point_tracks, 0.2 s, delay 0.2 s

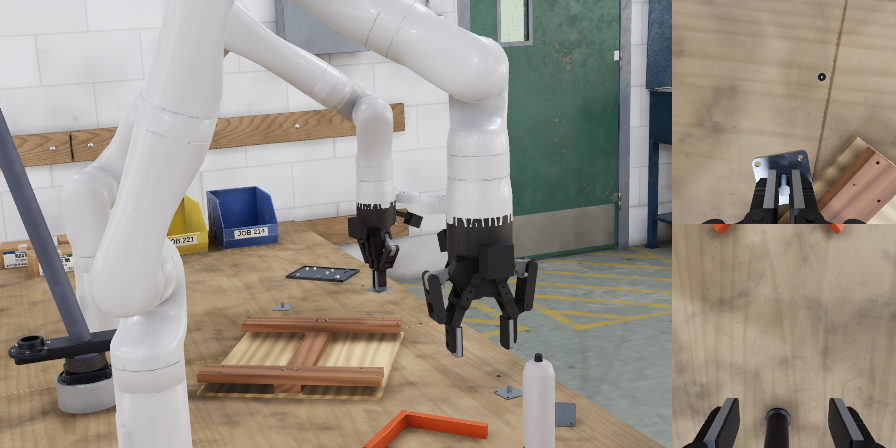R 171 130 1115, 5 98 21, 95 -11 28, 58. L 82 99 1828, 5 98 21, 45 17 -88, 6. Camera 584, -5 -98 -21
0: (478.5, 234.2, 1.089)
1: (449.9, 338.8, 1.104)
2: (510.7, 329.2, 1.126)
10: (375.3, 213.5, 1.803)
11: (381.3, 276.1, 1.816)
12: (374.6, 273.1, 1.840)

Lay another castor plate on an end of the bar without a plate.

0: (465.6, 241.1, 1.178)
1: (438.0, 336.8, 1.196)
2: (497.4, 330.0, 1.209)
10: (381.3, 216.2, 1.748)
11: (388.0, 279.7, 1.768)
12: (379.3, 278.3, 1.780)
